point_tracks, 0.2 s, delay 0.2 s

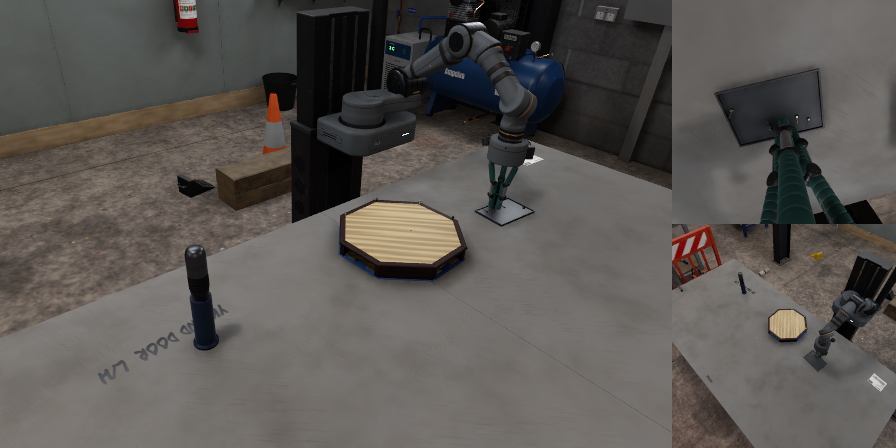R 460 -59 1472, -4 85 52, -42 46 -78, 8. Base. Camera 715, 4 -85 -52
0: (502.9, 164.6, 1.410)
1: (495.1, 200.5, 1.484)
2: (493.5, 204.7, 1.461)
base: (0.000, 0.000, 0.000)

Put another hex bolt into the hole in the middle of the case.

0: (502.6, 163.0, 1.410)
1: (494.7, 198.7, 1.484)
2: (493.0, 203.0, 1.461)
